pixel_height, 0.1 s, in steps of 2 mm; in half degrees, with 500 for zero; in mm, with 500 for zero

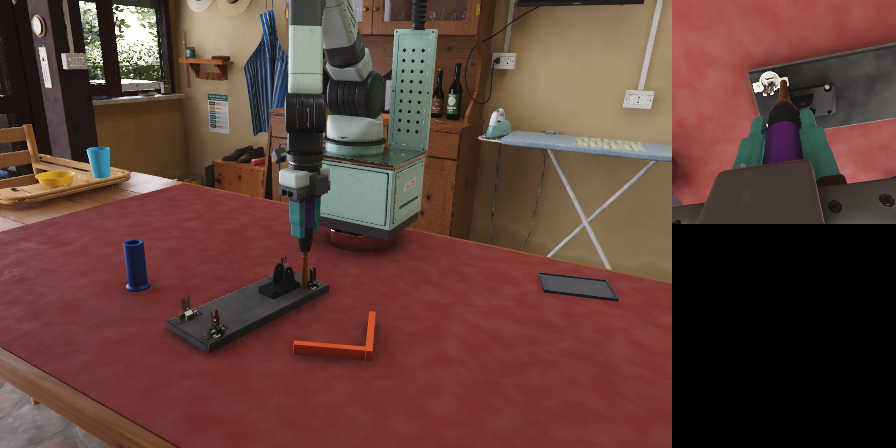R -53 329 917, 0 100 0, -64 0 -77, 30. Camera 1240, 1 33 94, 100 -2 0

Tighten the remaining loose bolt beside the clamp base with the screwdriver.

R304229454500500500471
